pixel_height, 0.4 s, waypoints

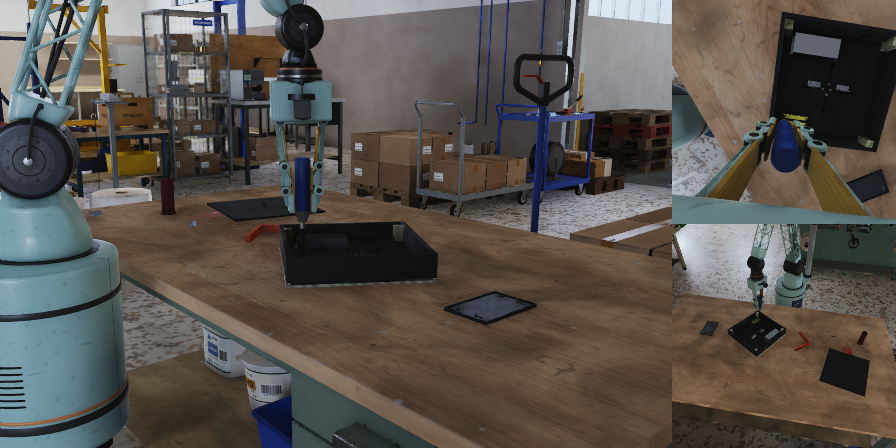R -69 252 1345, 1 100 2, 99 -1 12, 31. Base. Camera 419, 0 22 98, 100 0 0

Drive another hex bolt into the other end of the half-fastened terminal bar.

R302200165498500500469 B500500500
